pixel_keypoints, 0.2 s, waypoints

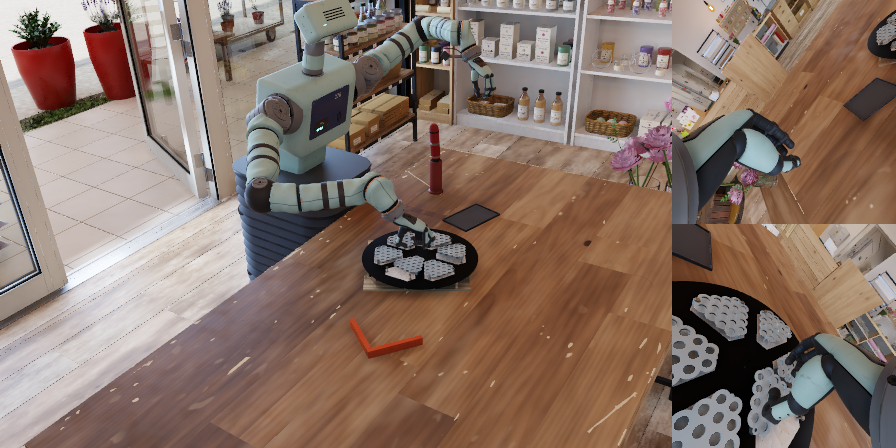R 208 66 1804, 6 88 48, 98 5 -21, 24, tips 13 13 91, 13 63 92, 5 36 63. L 456 -404 2150, 7 87 48, -68 -31 67, 10, tips 13 -27 105, 18 -51 105, 3 -50 105. Base. Camera 1007, -7 -87 -48

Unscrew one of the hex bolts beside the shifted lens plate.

R562483491556542491569544492t501510499i501493500m500500501 L645250500641305499647308501t500500500i500500500m500500500 B500500500
